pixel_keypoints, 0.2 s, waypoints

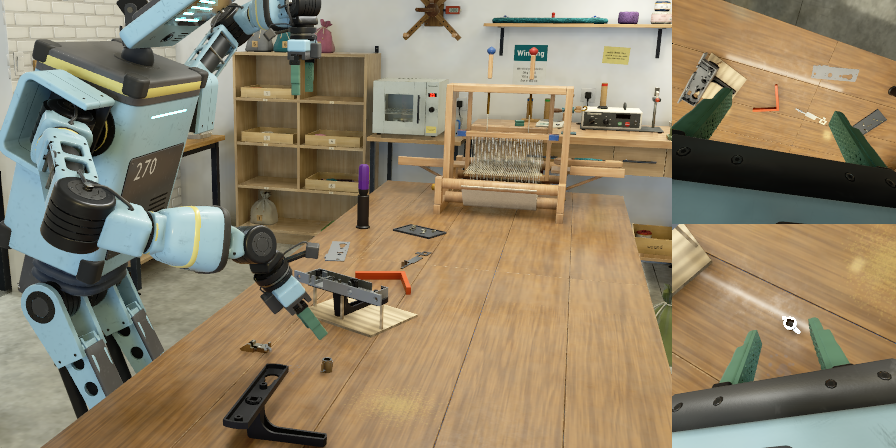R -42 194 1456, 53 75 40, 37 22 -90, 54. L -85 -343 1949, -1 97 25, 24 -24 94, 110. Base. Camera 637, 1 -97 -24

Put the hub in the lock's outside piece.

R442586499470644500484665496 L466225500 B500500500
